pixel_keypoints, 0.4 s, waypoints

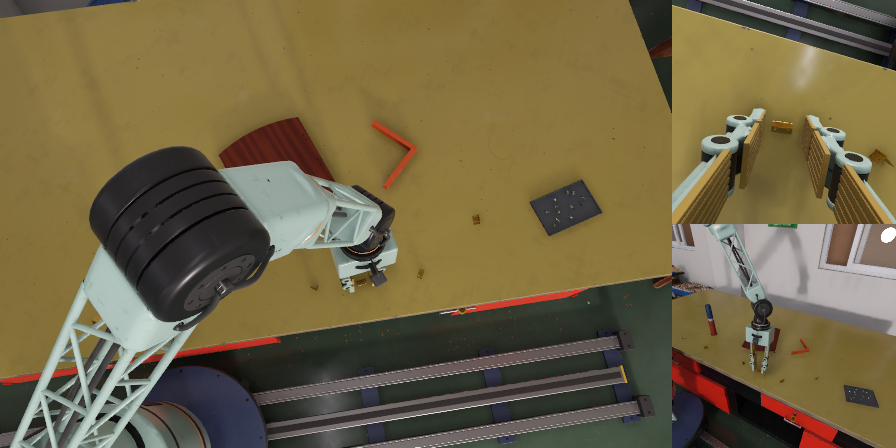R 58 127 1218, 4 41 91, -96 27 -8, 41. Base. Camera 1235, -1 -30 -95

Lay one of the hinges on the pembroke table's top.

R526555503536576503514586503
